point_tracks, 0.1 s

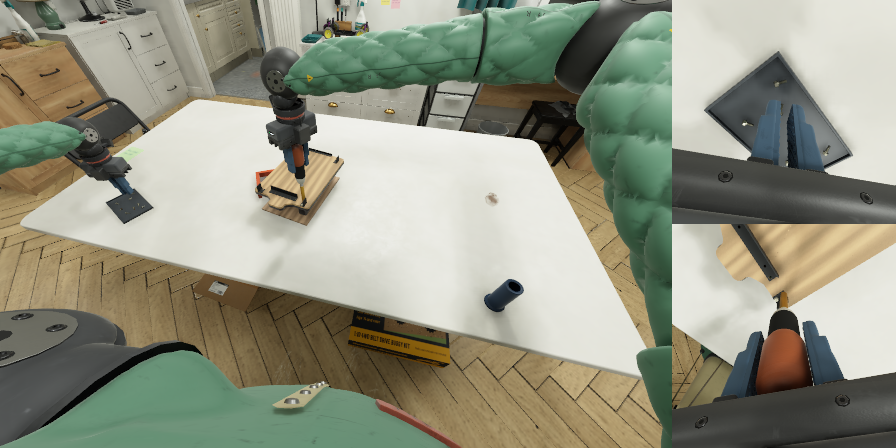R -98 -156 633, 2 66 75, 70 -55 46, 35. L -725 -117 839, 0 65 76, 100 -1 1, 9. Camera 605, 0 -65 -76
0: (289.9, 117.6, 0.543)
1: (289.1, 167.7, 0.620)
2: (305.2, 158.6, 0.645)
10: (99.8, 159.8, 0.748)
11: (129.4, 189.2, 0.839)
12: (121.1, 189.2, 0.839)

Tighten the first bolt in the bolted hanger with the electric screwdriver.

0: (289.9, 117.1, 0.542)
1: (294.3, 164.3, 0.627)
2: (300.3, 161.1, 0.636)
10: (99.3, 159.6, 0.746)
11: (129.2, 189.0, 0.838)
12: (120.6, 189.1, 0.838)
